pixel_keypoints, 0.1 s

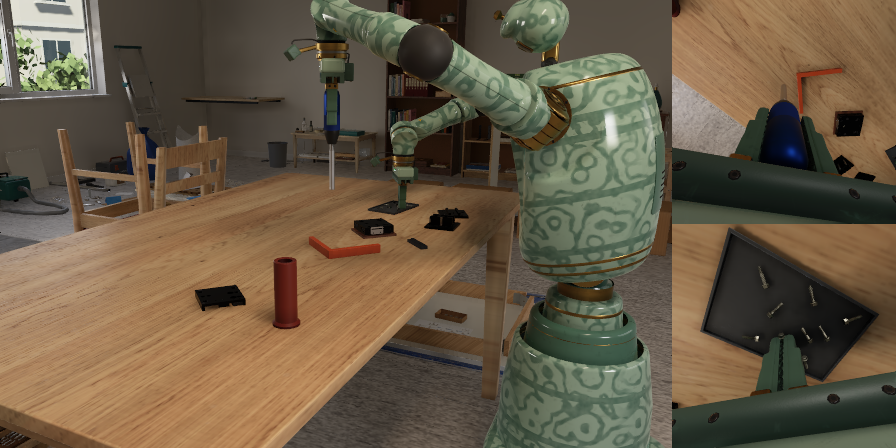R 203 -61 1894, 0 97 25, -6 -25 97, 2. L -10 -221 1291, -1 97 24, -5 -24 97, 34. Base. Camera 427, 0 -97 -25

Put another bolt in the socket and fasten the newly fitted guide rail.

R565412500565470498564467502 L495254502495340490495342516 B500500500
